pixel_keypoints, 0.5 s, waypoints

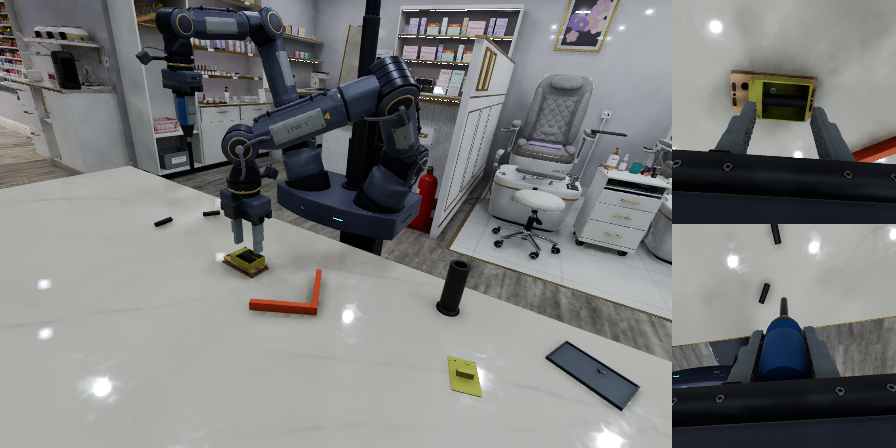R -412 -290 878, -8 90 43, -82 -31 48, 37. L -199 43 723, -7 89 45, 82 31 -48, 53. Base. Camera 1192, 8 -90 -43

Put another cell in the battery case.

R344269499352342509348341489 L409445493423528494401512494 B500500500
